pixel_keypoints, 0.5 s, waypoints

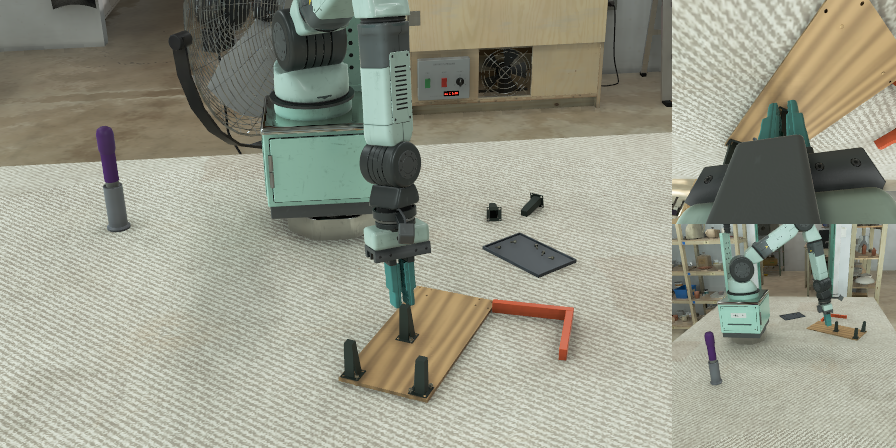R 107 119 1590, 10 96 26, 94 -17 28, 11. Camera 840, -4 -91 -42

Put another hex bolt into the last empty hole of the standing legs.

R647450558633548567643541574
